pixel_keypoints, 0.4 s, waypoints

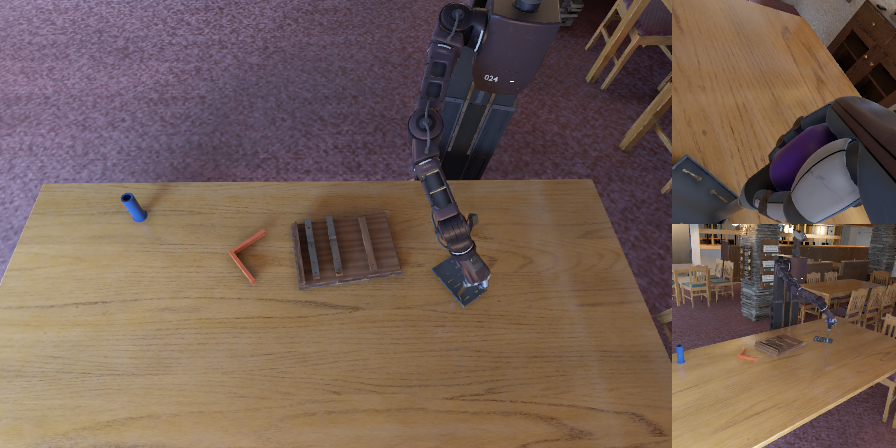R 370 142 1125, 9 44 90, 64 66 -39, 22, tips 14 21 104, 19 55 105, 6 57 104, -9 36 47, -18 35 43. Base. Camera 1180, 2 -52 -85

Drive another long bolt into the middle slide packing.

R646555498632573496640584500t499515496i499495499m500491496r501499501l500499501 B500500500
